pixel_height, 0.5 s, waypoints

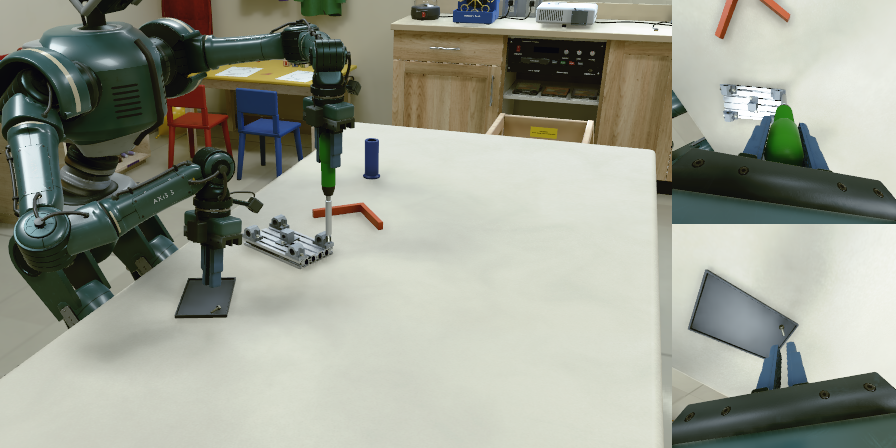R -233 614 1180, -6 98 -18, 74 -8 -67, 10. L -21 464 1417, -1 100 0, 62 1 -78, 36. Base. Camera 682, 0 39 92, 100 1 0

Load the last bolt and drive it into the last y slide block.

R211293039498499503501 L327157219500500500490
